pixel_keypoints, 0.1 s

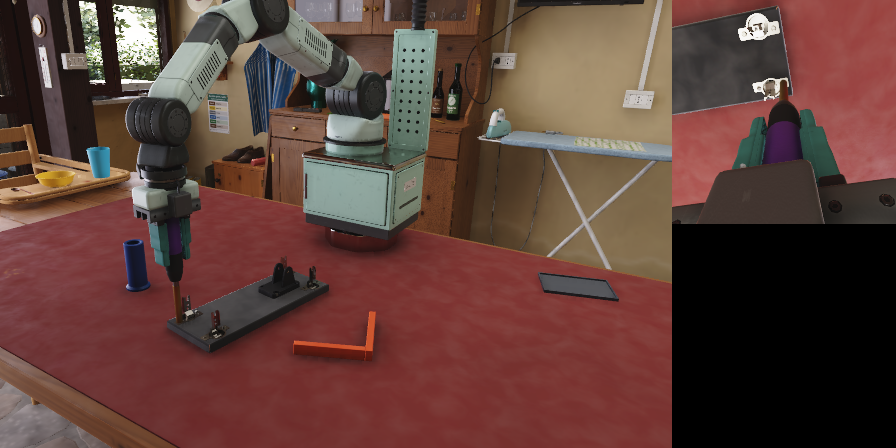R -278 51 838, -2 94 33, -62 25 -74, 30. Camera 1240, 2 -94 -33

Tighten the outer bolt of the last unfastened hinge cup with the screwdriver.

R330445502342543489332549515
